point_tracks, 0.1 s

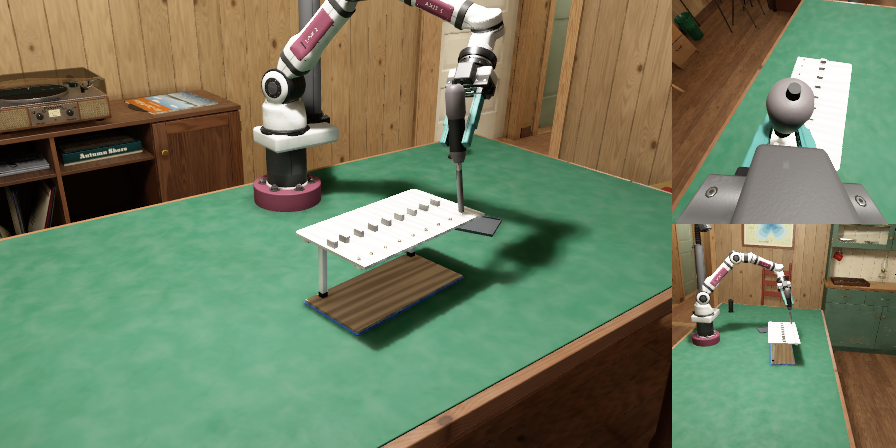R 212 -149 1053, -29 92 -28, -81 -8 58, 29. Camera 570, 0 -91 -41
0: (470.8, 80.4, 1.086)
1: (468.6, 138.4, 1.039)
2: (442.6, 138.5, 1.067)

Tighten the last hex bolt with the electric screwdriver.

0: (474.0, 79.2, 1.080)
1: (462.6, 138.0, 1.043)
2: (452.0, 137.6, 1.055)
